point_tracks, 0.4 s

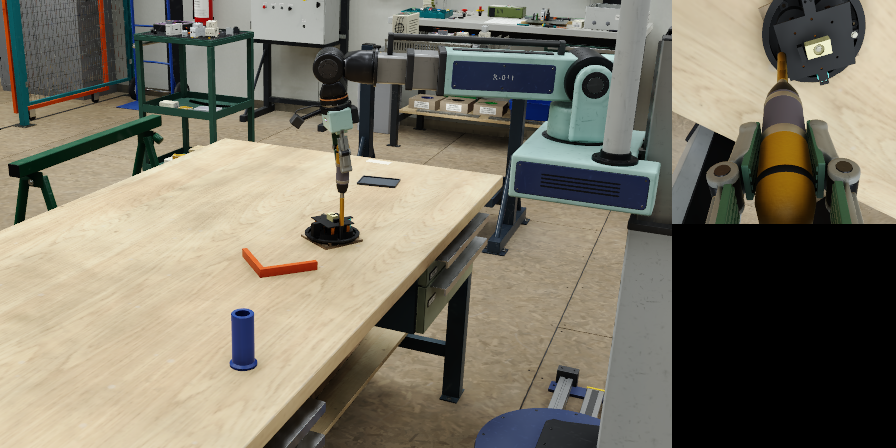R 17 -139 1957, 14 91 39, -27 -35 90, 30. Base. Camera 1488, 2 -94 -34
0: (335.2, 111.7, 1.910)
1: (345.4, 165.3, 1.935)
2: (339.3, 159.1, 1.980)
base: (0.000, 0.000, 0.000)

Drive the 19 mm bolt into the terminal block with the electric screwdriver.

0: (335.3, 111.3, 1.910)
1: (343.5, 163.0, 1.948)
2: (341.1, 160.5, 1.966)
